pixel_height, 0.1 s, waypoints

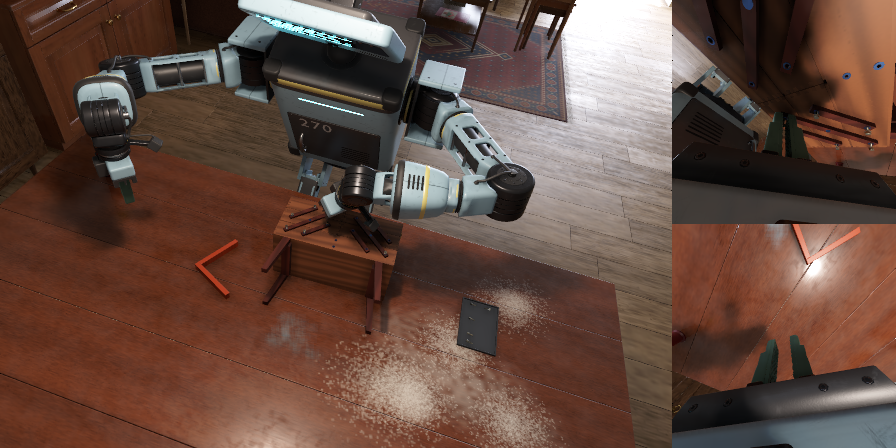R -406 783 791, 0 100 0, 51 1 -86, 18. L 77 848 848, -17 86 48, -86 11 -50, 6. Base. Camera 1019, 7 73 69, 100 -9 0

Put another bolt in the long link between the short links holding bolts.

R126193237 L334209173500500500494 B500500500
